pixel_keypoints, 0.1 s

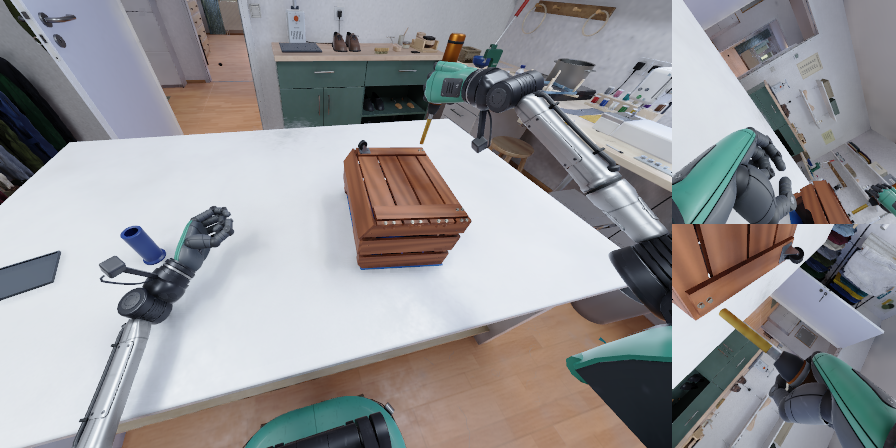R 260 -347 565, 28 -61 74, -96 -12 26, 0, tips 34 65 102, 20 39 66, 6 38 66, -9 34 62, -22 32 59. L -226 -16 494, 87 -45 20, 48 66 -58, 1, tips 17 -35 107, 18 -59 108, 7 -43 74, -10 -40 66, -21 -39 59. Base. Head -14 37. Camera 1243, 4 -67 -74

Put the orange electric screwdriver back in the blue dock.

R602304485603292488594292488t500500500i501508491m500509493r499510493l499508488 L338518489395489495393477502t500500500i500500500m500500500r500500500l500500500 B500500500
